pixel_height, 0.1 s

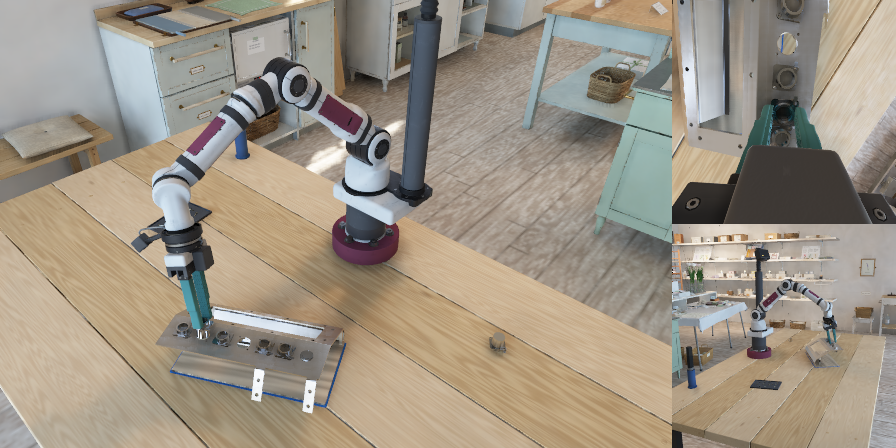R -246 706 681, 13 95 -30, -25 -26 -93, 24. Camera 850, 0 59 81, 100 0 0

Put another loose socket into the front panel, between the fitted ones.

R201316143502500500492
